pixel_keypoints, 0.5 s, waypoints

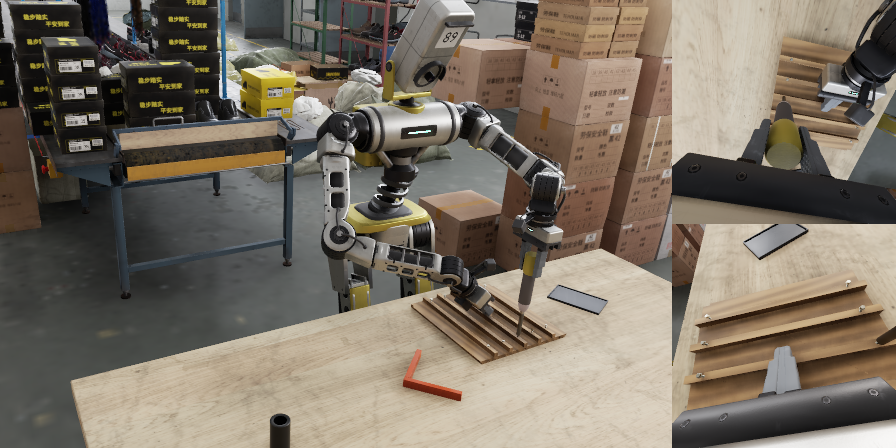R 406 230 1697, 58 55 60, 49 36 -80, 0. L 470 108 1531, -5 92 39, -45 -37 81, 36. Base. Camera 897, 5 -92 -39

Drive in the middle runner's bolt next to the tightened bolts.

R629596501645626503652633499 L701502502689566493694572512 B500500500
